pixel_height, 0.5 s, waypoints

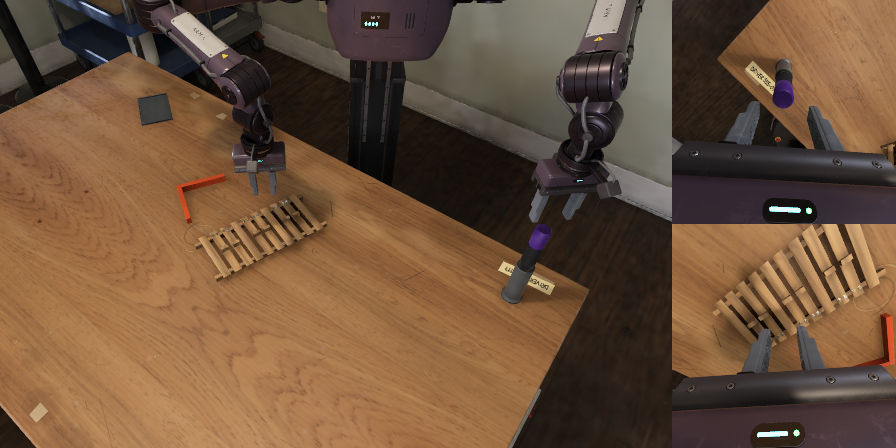R -160 815 833, 0 100 0, -100 0 -8, 30. L 413 688 641, 0 100 -1, -99 -1 -12, 56. Base. Camera 964, 1 75 66, 100 -1 0

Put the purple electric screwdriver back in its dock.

done
